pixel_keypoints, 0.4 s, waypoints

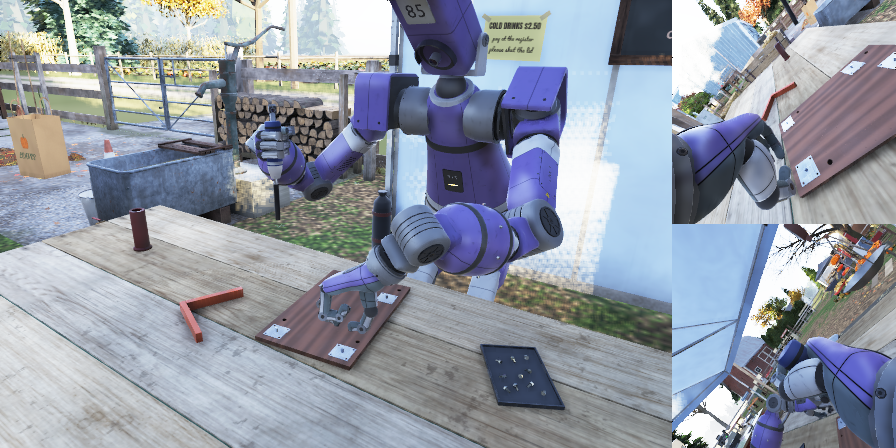R -78 -172 945, 82 11 -56, -57 21 -79, 0, tips 35 65 102, 20 38 67, 5 37 67, -10 34 61. L 11 179 774, -12 96 25, 90 21 -39, 5, tips 18 -33 106, 18 -61 108, 6 -44 74, -10 -40 66. Base. Camera 498, 0 -94 -35

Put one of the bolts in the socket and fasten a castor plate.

R419372500464373500458374500t500504497i501507491m500506491r499510493 L553566461552673466535666466t500501500i500500500m500500499r500500500 B500500500
